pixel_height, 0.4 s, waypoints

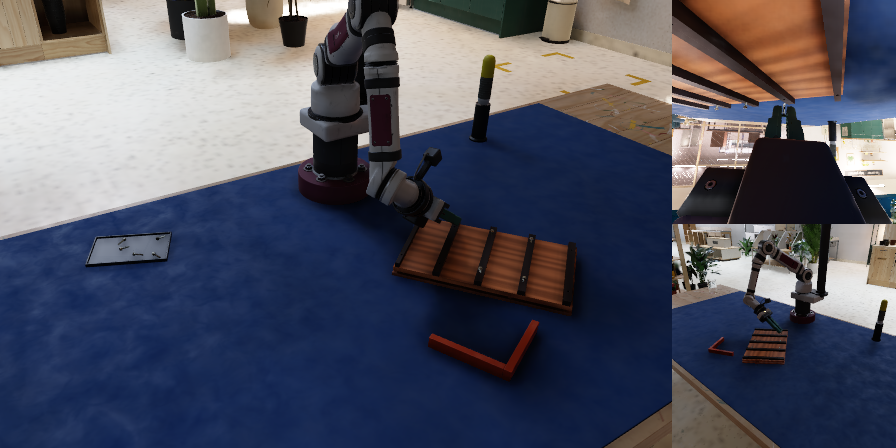R 231 599 990, 60 59 54, -66 -3 75, 6. Camera 653, 0 53 85, 100 -1 0

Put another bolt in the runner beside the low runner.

R451218052499500497494
